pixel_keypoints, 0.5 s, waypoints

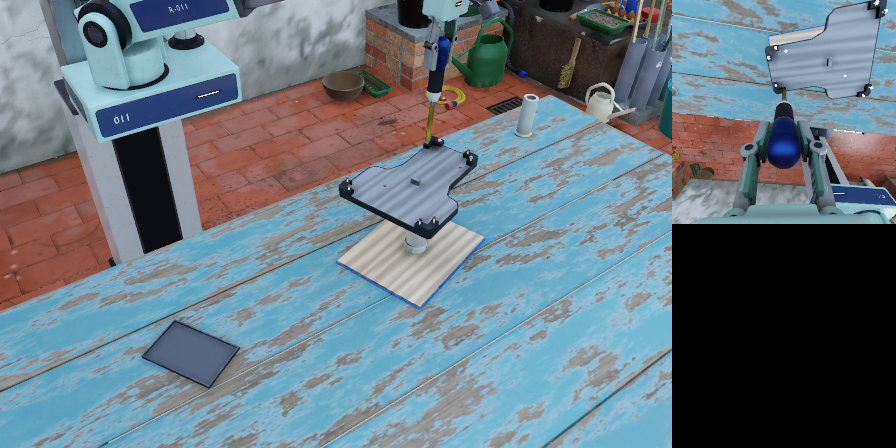R 193 -316 1123, -3 76 65, -72 44 -54, 34. Base. Camera 878, 0 -76 -65

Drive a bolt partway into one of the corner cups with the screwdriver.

R610156499605247492598252508
